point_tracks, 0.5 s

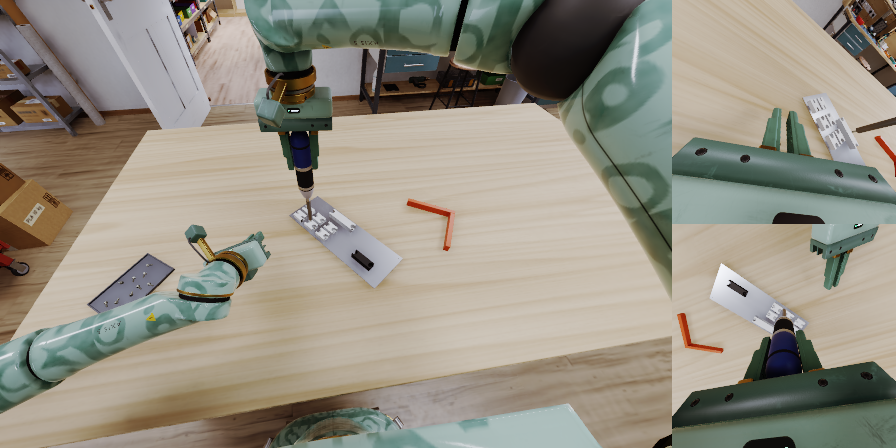R -61 -115 444, 1 63 78, -100 3 -2, 33. L -188 34 562, 6 -36 93, 92 -33 -19, 9. Base. Camera 521, 0 -63 -78
0: (292.5, 92.4, 0.350)
1: (316.3, 160.3, 0.444)
2: (287.5, 161.0, 0.443)
10: (231.1, 264.3, 0.450)
11: (260.2, 235.4, 0.559)
12: (249.4, 239.4, 0.564)
base: (0.000, 0.000, 0.000)

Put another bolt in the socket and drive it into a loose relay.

0: (290.7, 101.6, 0.389)
1: (307.0, 157.4, 0.493)
2: (291.3, 167.4, 0.473)
10: (186.6, 246.6, 0.451)
11: (211.3, 232.7, 0.569)
12: (204.5, 243.4, 0.568)
